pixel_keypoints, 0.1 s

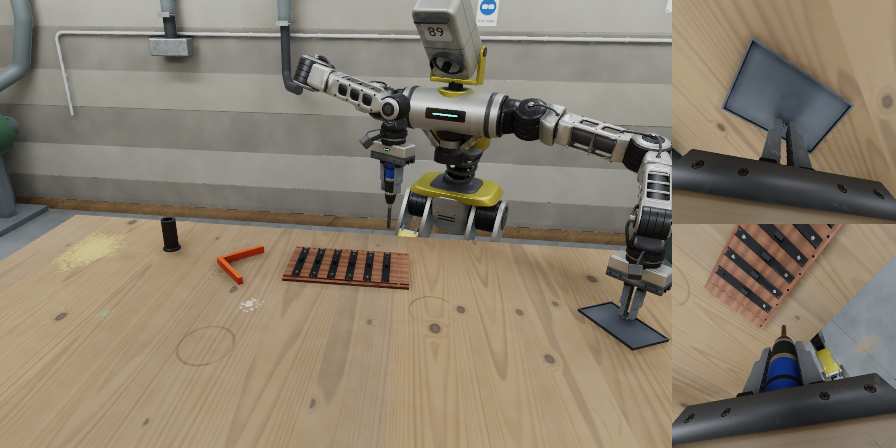R 145 -97 1304, 0 91 40, -70 -29 65, 32. L 629 188 1064, 0 91 40, -60 -32 73, 9. Base. Camera 623, 1 -91 -40

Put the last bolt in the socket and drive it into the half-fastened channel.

R556376500560446502547440497 L804550498781619499798628499 B500500500
